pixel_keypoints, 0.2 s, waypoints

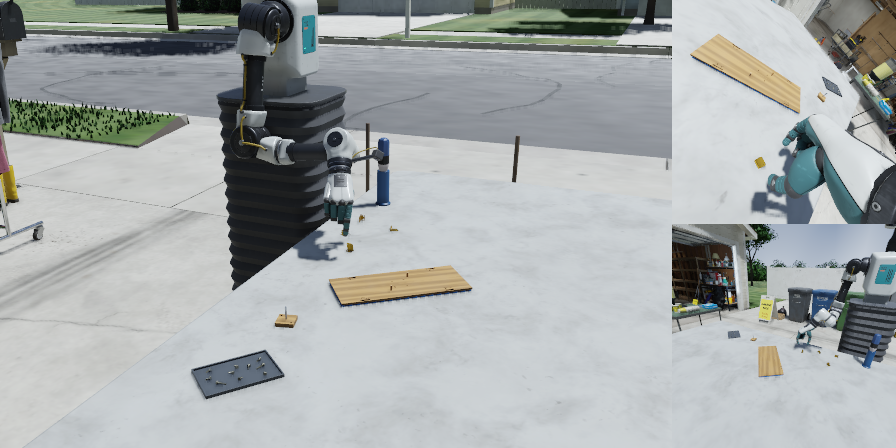R 25 7 1737, 1 93 36, -1 36 -93, 32, tips 15 14 124, 15 79 125, 7 44 74, -10 40 66, -21 39 59. Base. Camera 692, -1 -94 -35

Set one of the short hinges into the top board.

R512437501513497499514507504t500500500i500500500m500500500r500500500l500500500 B500500500
